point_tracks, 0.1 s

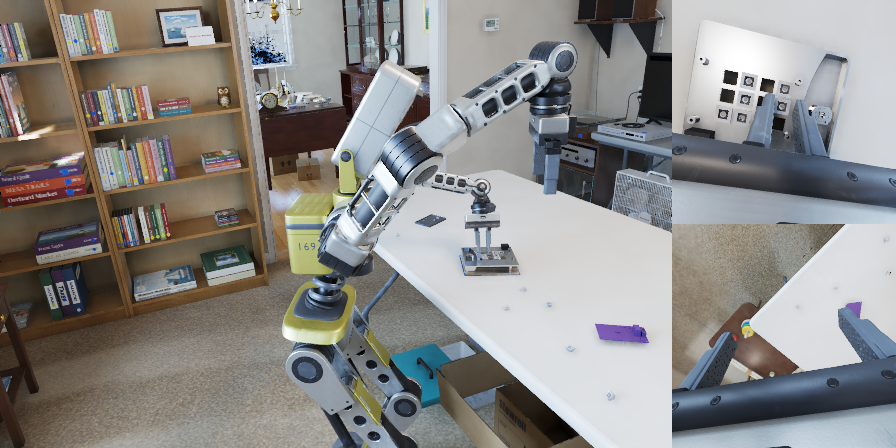R 385 -87 959, 8 93 37, 18 -38 91, 110. L 498 86 1747, 3 99 -10, -99 4 14, 21. Base. Camera 1580, -8 -93 -37
0: (547.6, 111.1, 0.914)
1: (549.7, 187.4, 0.900)
2: (537.0, 166.4, 1.018)
10: (480.6, 213.1, 1.759)
11: (476.4, 248.6, 1.750)
12: (488.8, 248.1, 1.745)
base: (0.000, 0.000, 0.000)

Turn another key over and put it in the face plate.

0: (547.5, 111.1, 0.914)
1: (549.7, 187.4, 0.900)
2: (537.0, 166.4, 1.018)
10: (481.3, 208.2, 1.746)
11: (477.9, 244.1, 1.736)
12: (490.3, 243.4, 1.731)
